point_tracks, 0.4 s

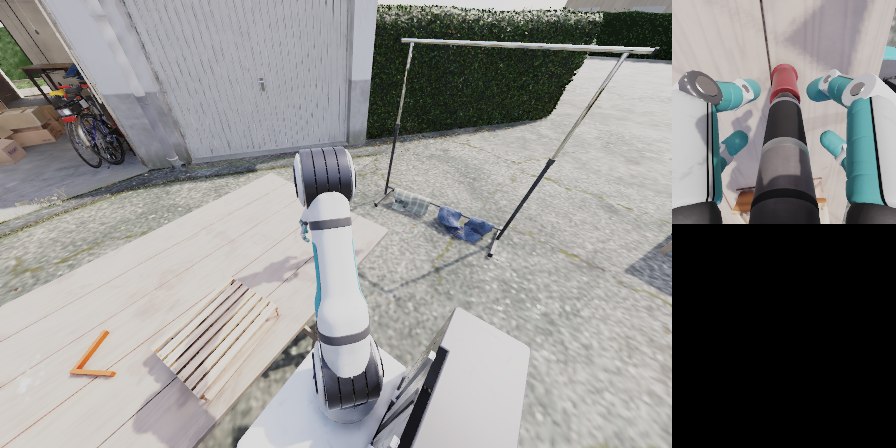R -86 42 961, 1 74 67, -13 67 -73, 76, tips 0 -46 147, 43 -14 147, 27 37 147, -27 37 147, -44 -14 147. Base. Head -52 42. Camera 1590, 0 -74 -67
0: (313.0, 210.9, 0.880)
1: (317.1, 225.2, 0.996)
2: (312.7, 240.8, 0.926)
3: (0.000, -0.046, 0.147)
4: (0.043, -0.014, 0.147)
5: (0.027, 0.037, 0.147)
6: (-0.027, 0.037, 0.147)
7: (-0.044, -0.014, 0.147)
base: (0.000, 0.000, 0.000)
head: (-0.900, 0.734)

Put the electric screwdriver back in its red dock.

0: (311.7, 197.4, 0.837)
1: (316.3, 213.7, 0.954)
2: (311.4, 229.7, 0.881)
3: (0.000, -0.048, 0.147)
4: (0.045, -0.015, 0.146)
5: (0.028, 0.039, 0.147)
6: (-0.028, 0.038, 0.147)
7: (-0.045, -0.015, 0.147)
